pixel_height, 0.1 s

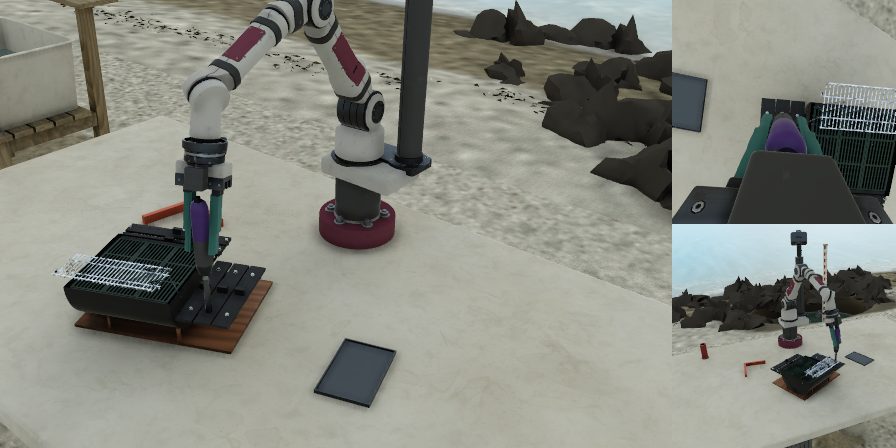R -208 626 1051, -6 97 -24, -97 0 25, 29. Camera 839, 1 49 87, 100 -1 0

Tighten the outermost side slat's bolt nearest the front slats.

R201239222500500500471
